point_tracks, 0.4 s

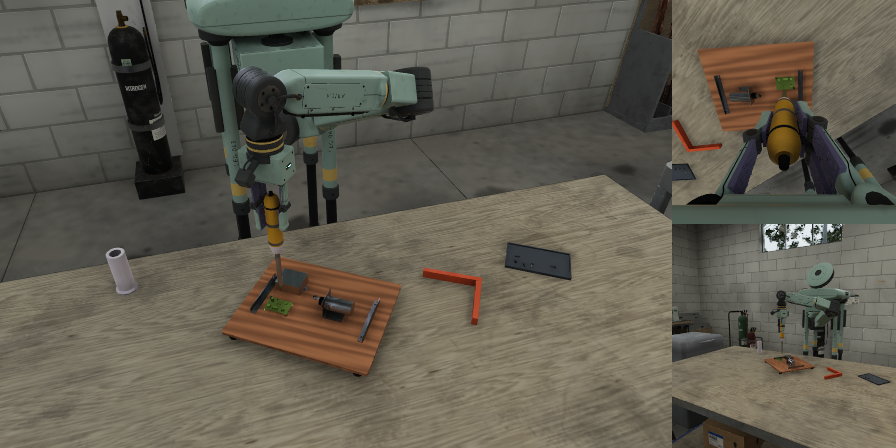R -118 -11 934, 2 81 58, -91 -22 34, 29. Base. Camera 779, -1 -81 -58
0: (266.3, 161.0, 0.864)
1: (283.9, 220.1, 0.926)
2: (261.5, 214.5, 0.943)
base: (0.000, 0.000, 0.000)

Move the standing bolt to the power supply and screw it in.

0: (261.4, 152.2, 0.923)
1: (272.1, 206.8, 0.990)
2: (263.4, 204.6, 0.997)
